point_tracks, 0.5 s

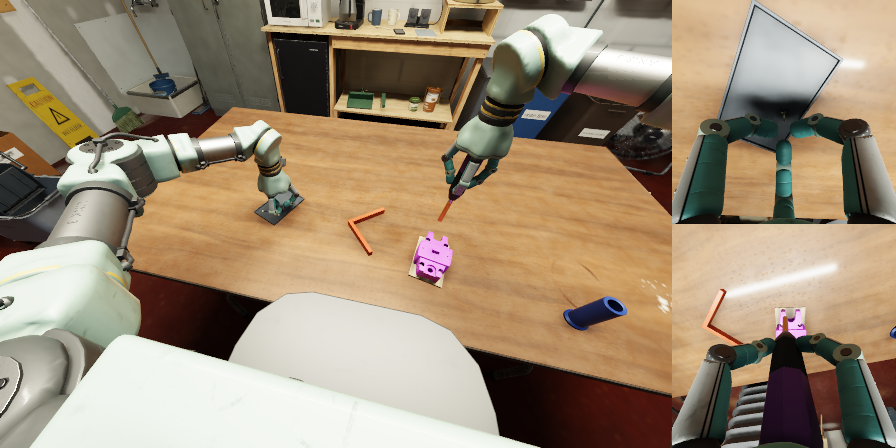R 279 -91 508, 0 63 78, 55 65 -53, 26, tips 0 -19 145, 20 11 145, -17 10 145. L -179 -53 732, 0 63 78, 93 -29 23, 16, tips 0 16 133, 14 -8 133, -14 -8 132. Base. Camera 562, 0 -63 -78
0: (485.4, 133.3, 0.415)
1: (449.6, 177.6, 0.520)
2: (466.5, 188.8, 0.496)
3: (0.000, -0.019, 0.145)
4: (0.020, 0.011, 0.145)
5: (-0.017, 0.010, 0.145)
10: (272.2, 177.9, 0.639)
11: (285.5, 205.2, 0.737)
12: (274.6, 208.2, 0.728)
13: (0.000, 0.016, 0.133)
14: (0.014, -0.008, 0.133)
15: (-0.014, -0.008, 0.132)
base: (0.000, 0.000, 0.000)

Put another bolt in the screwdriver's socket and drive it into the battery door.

0: (485.7, 132.7, 0.415)
1: (452.3, 179.0, 0.516)
2: (463.9, 186.6, 0.499)
3: (0.001, 0.005, 0.131)
4: (-0.014, -0.011, 0.118)
5: (0.012, -0.003, 0.126)
10: (273.7, 180.8, 0.652)
11: (286.5, 206.6, 0.751)
12: (276.2, 210.8, 0.740)
15: (-0.014, -0.008, 0.133)
